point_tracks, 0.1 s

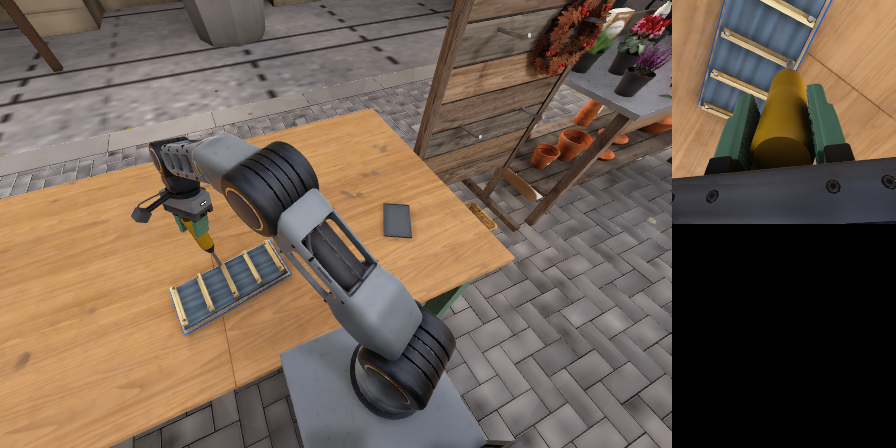R -353 7 686, -10 78 61, -93 -29 22, 36. Base. Camera 774, 0 -61 -79
0: (181.3, 183.9, 0.612)
1: (202.3, 229.2, 0.680)
2: (183.9, 222.6, 0.692)
base: (0.000, 0.000, 0.000)

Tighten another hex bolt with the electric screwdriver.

0: (182.0, 185.5, 0.616)
1: (201.3, 229.8, 0.685)
2: (186.3, 224.4, 0.695)
